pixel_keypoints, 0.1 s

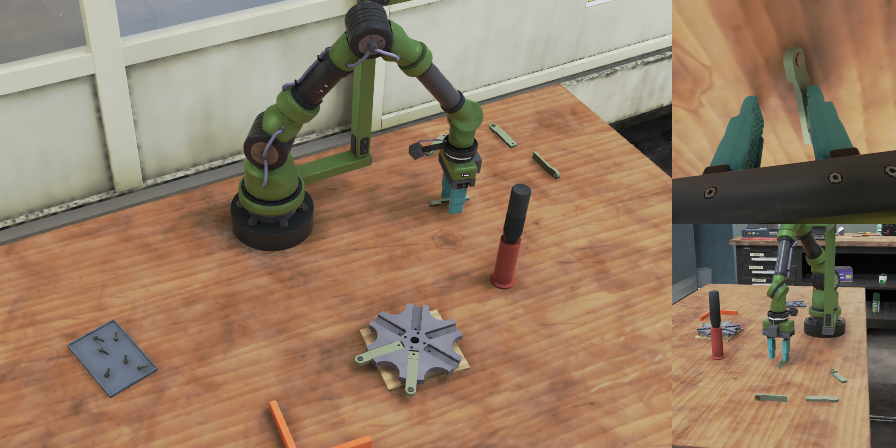R 243 -50 1927, -3 73 68, -21 -67 71, 40. Camera 1290, 3 -73 -68

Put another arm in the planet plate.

R621397498
